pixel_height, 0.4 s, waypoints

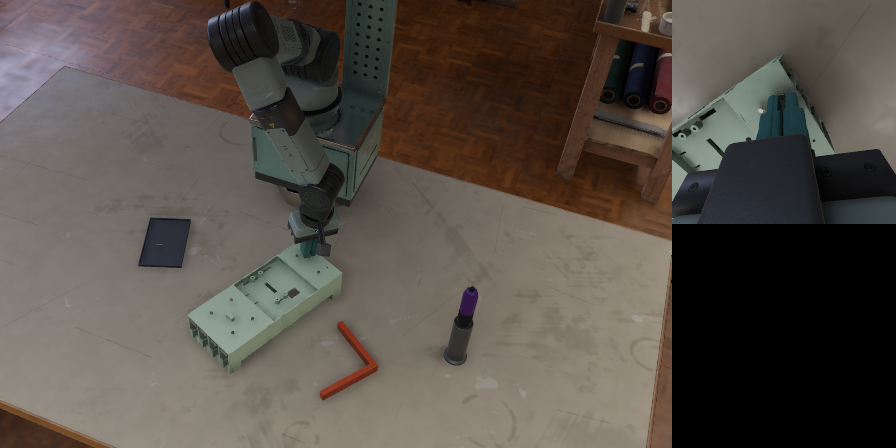R -9 1260 1149, -11 98 16, 92 4 38, 6. Camera 1347, 3 72 70, 100 -4 0

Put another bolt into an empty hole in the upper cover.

R308249085499500500494
